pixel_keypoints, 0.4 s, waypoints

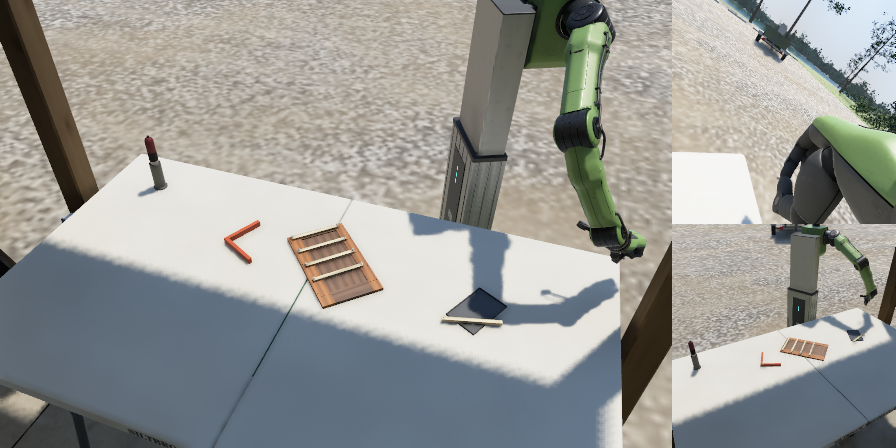R 812 99 1598, 21 69 69, 85 -48 22, 0, tips 18 39 106, 19 52 108, 7 44 68, -10 41 61. Base. Camera 1197, -1 -76 -65

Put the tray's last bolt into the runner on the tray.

R788509500780554500785549500t500502499i501498498m500500501r500500500 B500500482
